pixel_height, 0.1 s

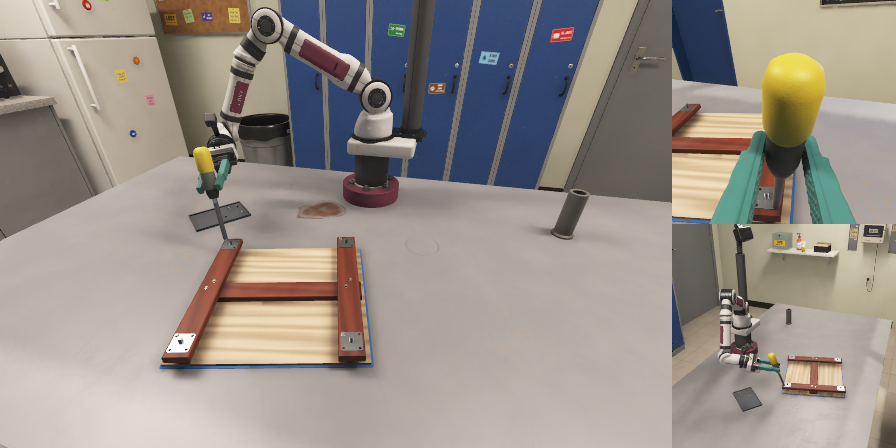R -278 277 618, 10 21 -97, -99 14 -7, 29. Camera 434, -1 52 85, 100 2 0

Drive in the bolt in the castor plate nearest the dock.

R210186154501500500471
